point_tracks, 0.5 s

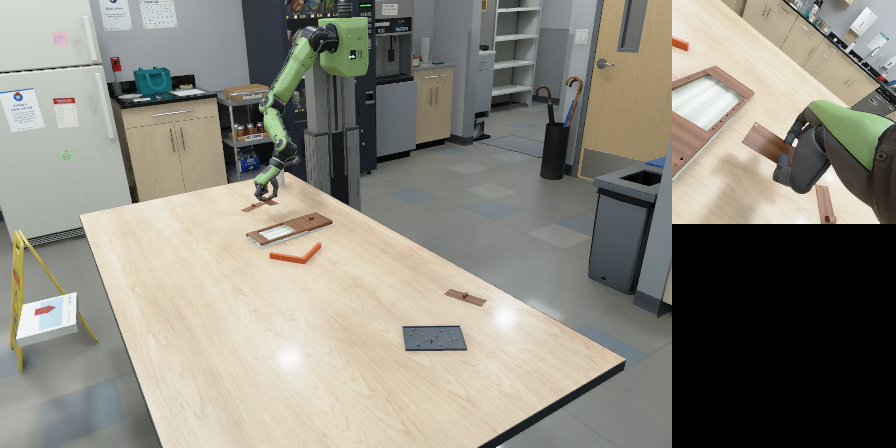R -271 -90 2008, 0 93 36, -80 22 -56, 5, tips 17 33 106, 18 62 107, 7 45 63, -10 43 56. Base. Camera 778, -4 -92 -40
0: (264.5, 170.5, 1.965)
1: (268.9, 199.5, 2.015)
2: (263.2, 200.8, 2.001)
3: (0.017, 0.033, 0.106)
4: (0.018, 0.062, 0.107)
5: (0.007, 0.045, 0.063)
6: (-0.010, 0.043, 0.056)
base: (0.000, 0.000, 0.000)

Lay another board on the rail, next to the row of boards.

0: (264.7, 170.6, 1.965)
1: (268.4, 199.7, 2.013)
2: (263.9, 200.7, 2.002)
3: (0.018, 0.040, 0.104)
4: (0.019, 0.054, 0.103)
5: (0.007, 0.044, 0.063)
6: (-0.010, 0.042, 0.056)
base: (0.129, 0.000, -0.001)
